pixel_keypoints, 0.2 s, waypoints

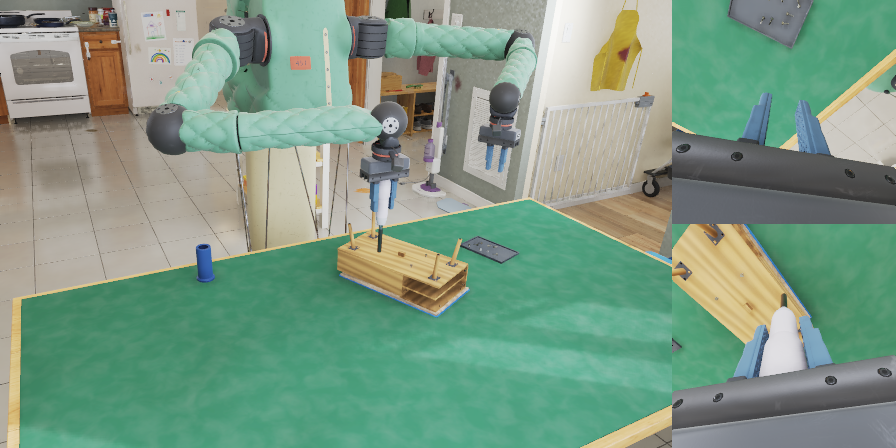R 113 -47 1369, -3 91 42, -89 16 -42, 35. L 480 -173 1695, -2 91 41, -81 -26 53, 28. Base. Camera 766, 2 -91 -42

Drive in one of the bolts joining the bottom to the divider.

R567403499566473494559475504 L662355500 B500500500
